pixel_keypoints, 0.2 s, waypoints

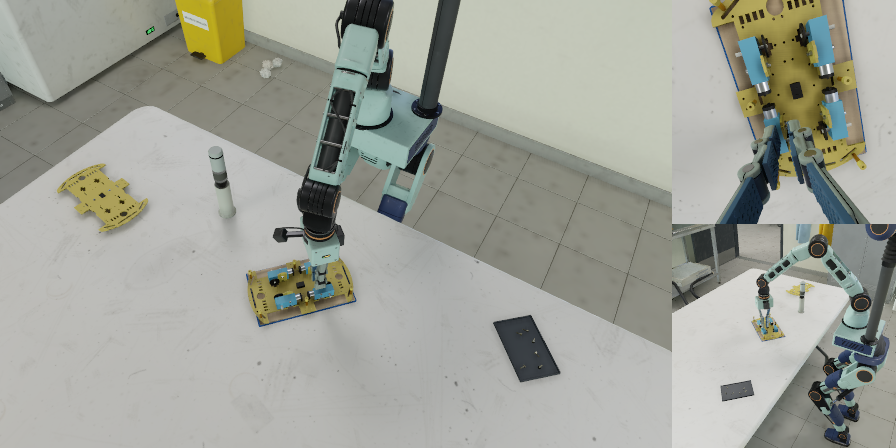R -41 126 1193, -4 63 78, -30 -75 59, 13. Base. Camera 1830, 3 -63 -77

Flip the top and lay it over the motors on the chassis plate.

R482528489484583490480566490
